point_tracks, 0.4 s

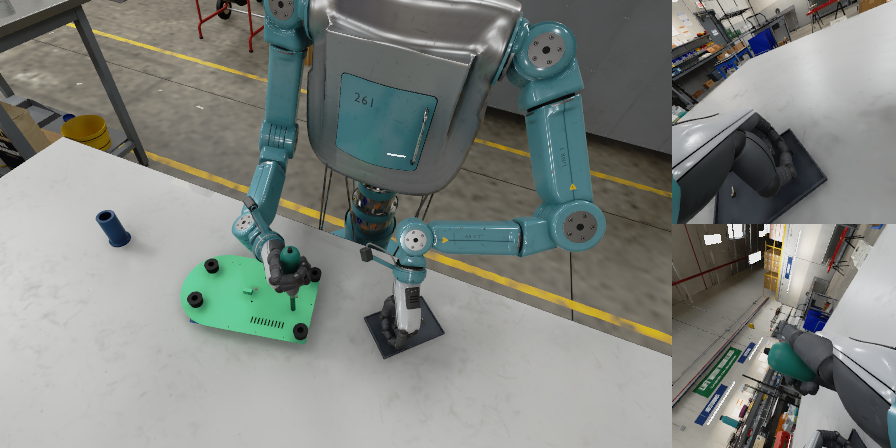R -27 74 607, 90 -9 -43, -20 79 -58, 0, tips 66 96 78, 21 34 83, 4 29 65. L 106 231 759, -32 66 67, -31 -75 59, 0, tips 18 -39 106, 19 -52 108, 6 -44 70. Base. Camera 1490, 7 -63 -77
0: (261.3, 269.0, 0.659)
1: (320.4, 261.6, 0.613)
2: (317.7, 271.8, 0.602)
3: (0.066, 0.096, 0.078)
4: (0.021, 0.034, 0.083)
5: (0.004, 0.029, 0.065)
10: (411.6, 303.5, 0.678)
11: (383.2, 328.4, 0.765)
12: (386.9, 337.2, 0.753)
13: (0.018, -0.039, 0.106)
14: (0.019, -0.052, 0.108)
15: (0.006, -0.044, 0.070)
base: (0.000, 0.000, 0.000)

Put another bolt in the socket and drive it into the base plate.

0: (260.0, 260.1, 0.634)
1: (321.3, 251.5, 0.589)
2: (318.5, 261.9, 0.577)
3: (0.064, 0.096, 0.080)
4: (0.022, 0.035, 0.070)
5: (0.006, 0.034, 0.057)
10: (409.5, 304.3, 0.649)
11: (369.0, 325.2, 0.730)
12: (371.6, 334.8, 0.719)
13: (0.018, -0.040, 0.106)
14: (0.019, -0.051, 0.108)
